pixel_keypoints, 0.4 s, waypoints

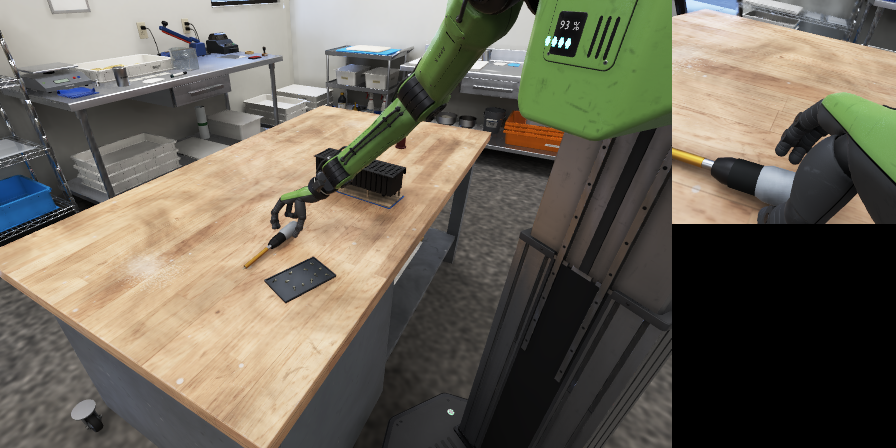R -140 13 1047, -27 94 23, -84 -34 42, 52, tips 15 14 124, 24 80 125, 6 81 125, -10 40 66. Base. Camera 606, 0 -84 -54

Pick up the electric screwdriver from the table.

R460451505461518504439503507t500500500i500500500m500499500r500500500 B500500500
